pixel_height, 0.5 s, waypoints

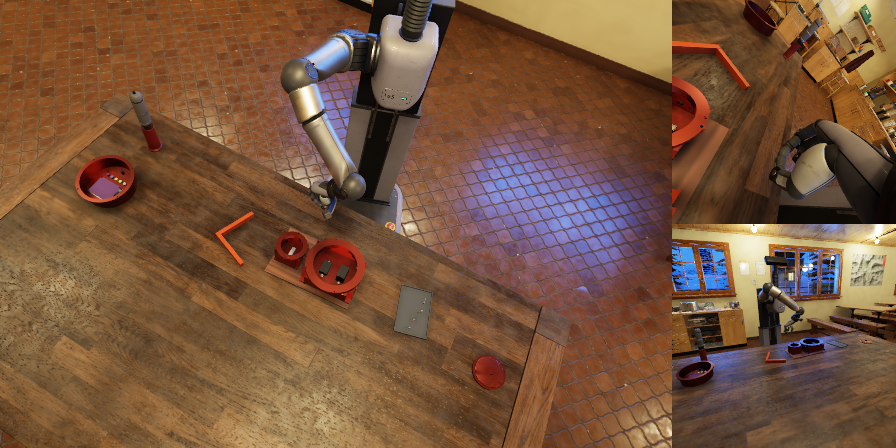R 53 1056 706, 0 100 -2, -70 1 71, 0, tips 15 34 90, 16 45 91, 6 37 56, -8 35 50. Base. Camera 1168, 9 85 52, 100 -10 0

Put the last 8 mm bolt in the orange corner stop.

R300208102500455501500t500501500i501497498m500500500r500500500 B500500500
